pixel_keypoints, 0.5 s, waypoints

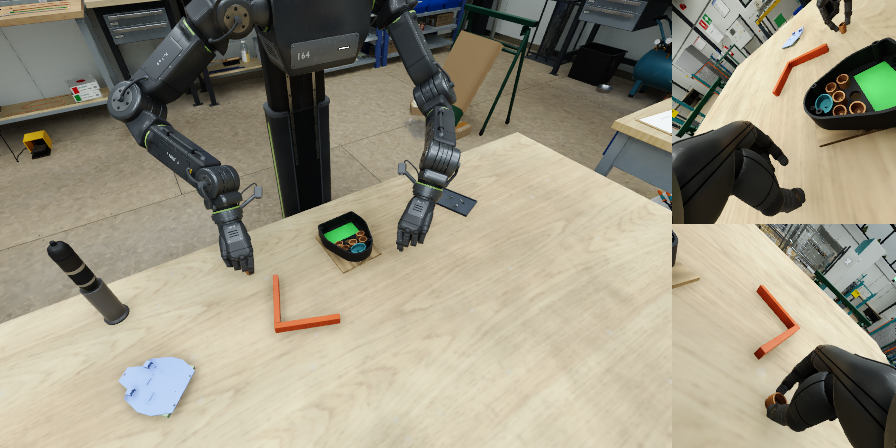R -197 97 754, 2 72 70, 37 64 -67, 5, tips 13 27 105, 13 52 106, 6 37 56, -9 35 50, -18 34 45. L 162 41 777, 1 72 70, 52 -60 61, 18, tips 13 -18 104, 12 -61 105, 5 -37 62, -8 -34 56, -18 -33 50. Base. Camera 617, -1 -72 -70

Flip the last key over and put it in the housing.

R399484459410541461412549467t501506499i501493498m500500500r500500500l500500500 L575467500570518497565531503t500500500i500500500m500500500r500500500l500500500 B500500500
